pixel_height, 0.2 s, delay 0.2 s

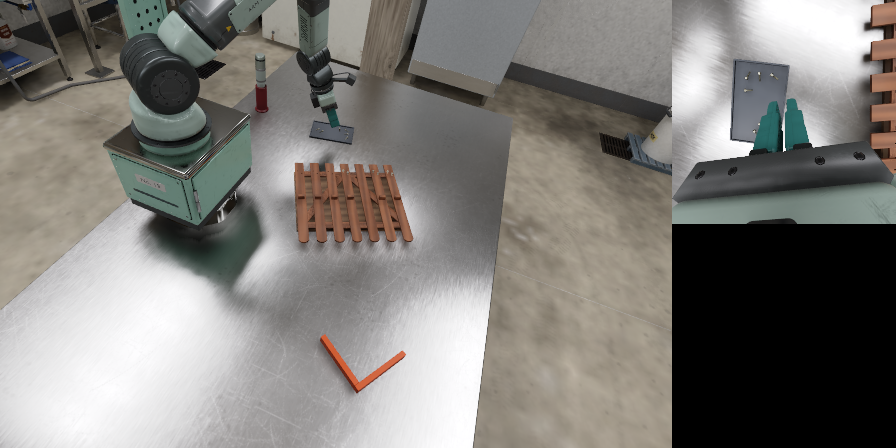R 78 690 1038, 37 93 6, 17 0 -98, 10. Camera 773, 9 75 65, 99 -12 0

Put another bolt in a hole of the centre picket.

R327117078495471518499
